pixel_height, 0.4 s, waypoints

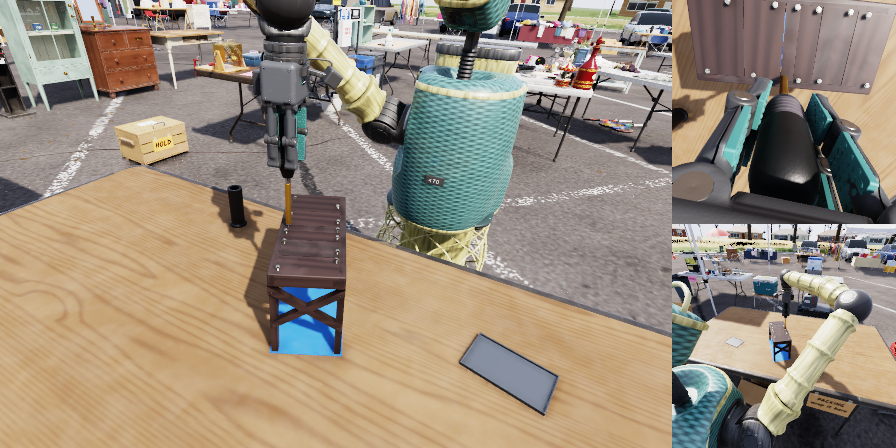R -72 228 591, -1 100 0, -22 0 -98, 33. Base. Camera 564, 3 53 85, 100 -5 0

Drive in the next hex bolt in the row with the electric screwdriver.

R286156329500500500490 B500500500
